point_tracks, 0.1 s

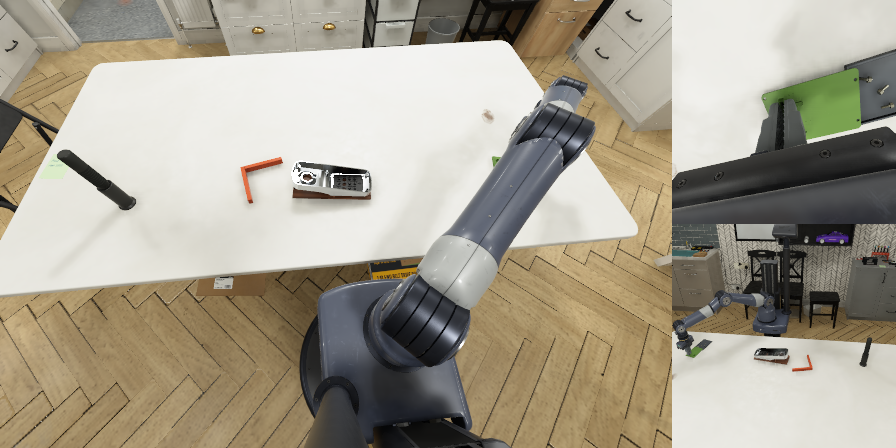R 562 -206 848, 1 50 86, -17 85 -50, 5. Base. Camera 676, 0 -47 -88
0: (535.8, 127.6, 0.745)
1: (510.9, 155.5, 0.854)
2: (512.1, 161.1, 0.842)
base: (0.000, 0.000, 0.000)

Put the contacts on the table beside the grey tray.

0: (535.5, 127.4, 0.745)
1: (510.3, 153.7, 0.858)
2: (512.2, 162.6, 0.839)
